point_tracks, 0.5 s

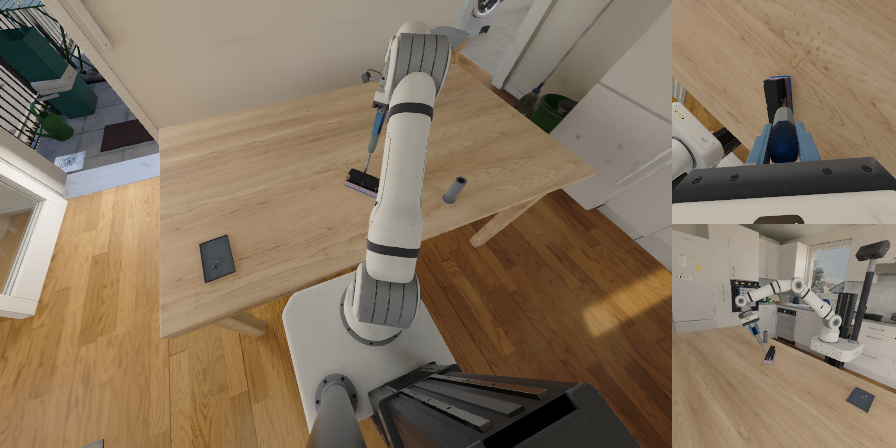R 143 -329 812, -19 79 58, 43 -47 77, 29. Base. Camera 1483, 0 -51 -86
0: (386.7, 91.3, 0.742)
1: (373.6, 130.7, 0.793)
2: (377.7, 128.5, 0.831)
base: (0.000, 0.000, 0.000)

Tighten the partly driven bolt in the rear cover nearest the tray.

0: (385.6, 88.4, 0.712)
1: (374.4, 128.3, 0.785)
2: (376.3, 126.8, 0.799)
